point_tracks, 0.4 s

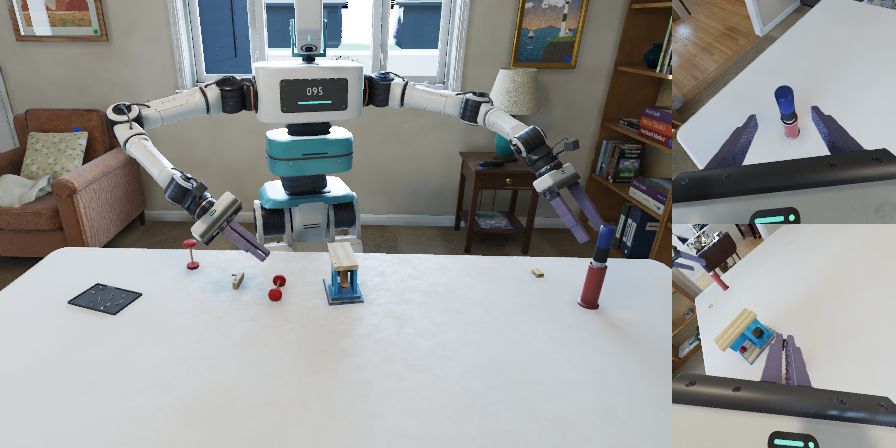R -175 72 1097, 79 60 -9, -59 73 -35, 6. L 607 16 1089, 49 85 -18, -73 29 -62, 89. Base. Camera 642, 0 -91 -40
0: (223.1, 223.1, 1.108)
1: (265.3, 249.1, 1.102)
2: (258.3, 257.3, 1.093)
10: (561.0, 187.4, 1.111)
11: (581.0, 236.7, 1.056)
12: (598.9, 223.1, 1.123)
base: (0.000, 0.000, 0.000)

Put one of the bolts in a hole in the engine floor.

0: (258.3, 224.6, 1.115)
1: (302.9, 244.0, 1.098)
2: (298.7, 249.3, 1.085)
10: (561.0, 187.5, 1.111)
11: (581.0, 236.9, 1.056)
12: (598.9, 223.2, 1.123)
